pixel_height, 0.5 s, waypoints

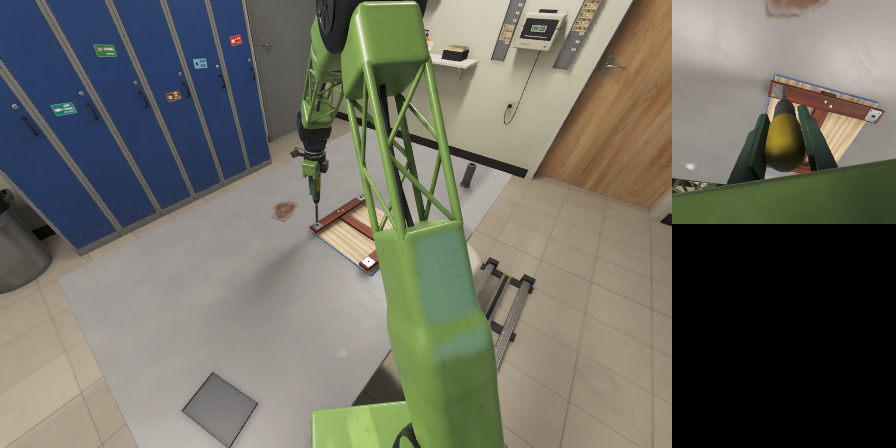R -76 565 803, -3 100 1, 27 0 96, 34. Base. Head -5 42. Camera 748, 0 67 74, 100 0 0

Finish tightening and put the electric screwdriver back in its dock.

R314191179500500500488 E501500
